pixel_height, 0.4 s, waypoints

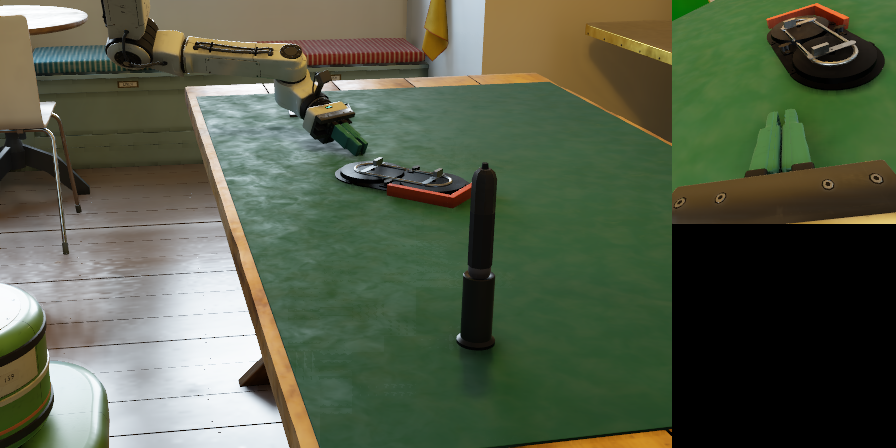R 46 560 2008, 62 39 -68, -74 0 -67, 6. Base. Camera 578, 0 34 94, 100 0 0

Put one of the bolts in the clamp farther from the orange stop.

R358133045511503510499
